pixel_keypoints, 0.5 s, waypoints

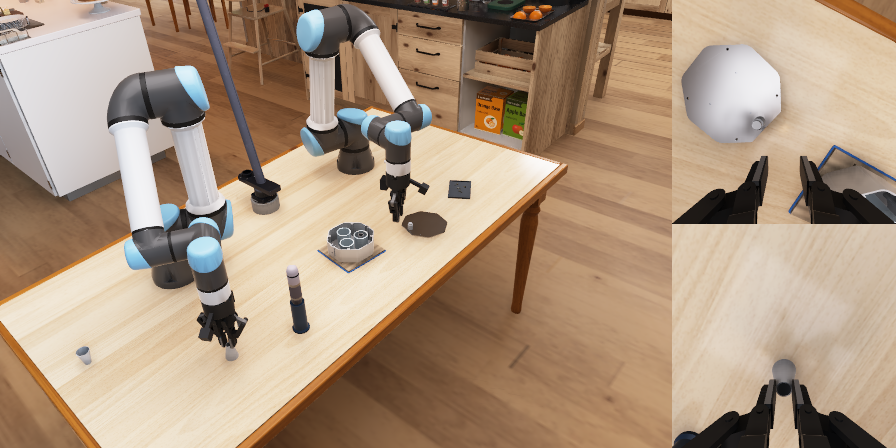R -275 291 1410, 8 82 57, -97 -7 23, 17. L 196 -38 1765, 6 83 56, -36 54 -76, 34. Camera 1093, -8 -81 -58

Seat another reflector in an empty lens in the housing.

R382617500397670501386669500 L574433516567488517579476514
